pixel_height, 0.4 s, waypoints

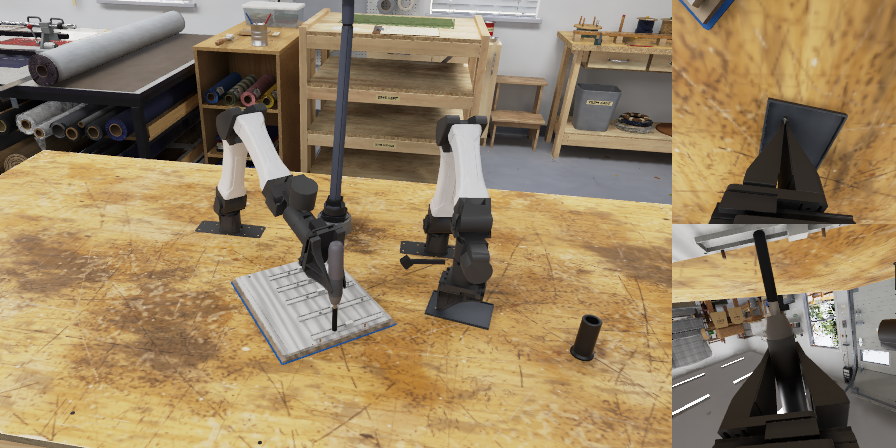R 13 659 914, 53 29 -80, 84 0 55, 31. L 259 783 1010, 0 100 0, 35 0 94, 2. Camera 798, 1 49 87, 100 -2 0

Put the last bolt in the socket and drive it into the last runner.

R335285139501500500496 L439305015500502500501
